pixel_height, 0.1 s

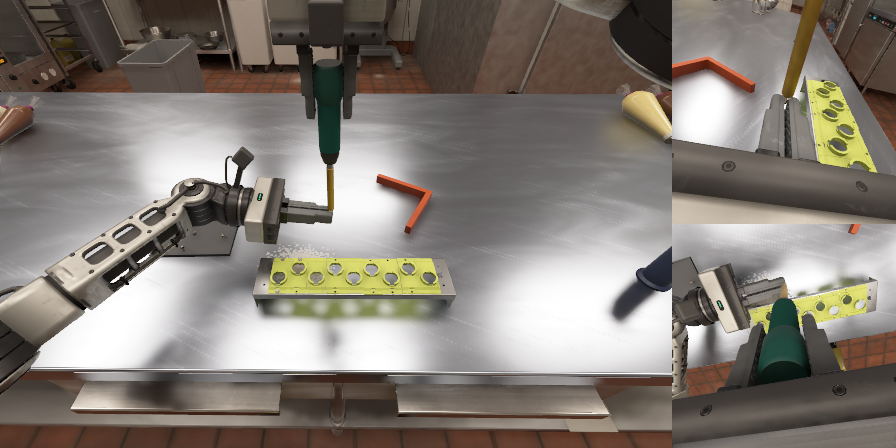R -9 157 363, 0 100 1, 100 0 0, 34. L -18 339 363, 99 13 0, 0 0 -100, 2. Base. Head 0 45. Camera 435, 0 71 71, 100 0 0

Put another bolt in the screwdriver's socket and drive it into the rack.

R328104279500500500491 L325212098500500499502 B500500500
